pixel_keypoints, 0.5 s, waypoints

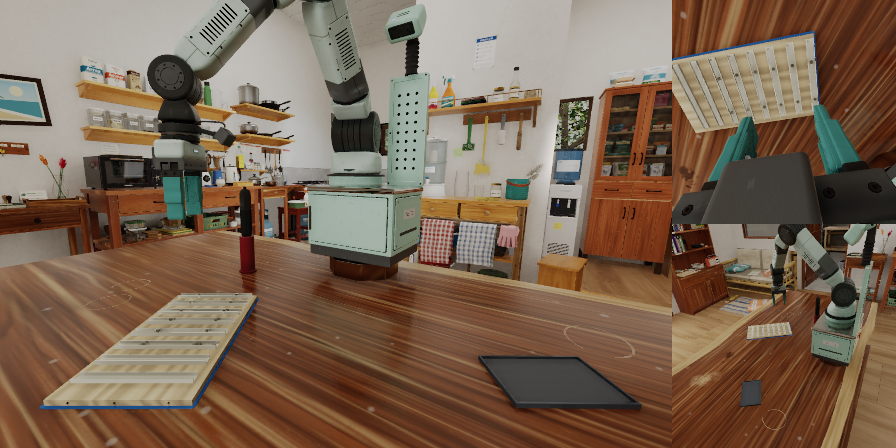R -279 -25 561, -1 99 16, -2 -16 99, 60. Camera 270, 1 -99 -16

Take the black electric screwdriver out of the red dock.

R368354727369434737374434705
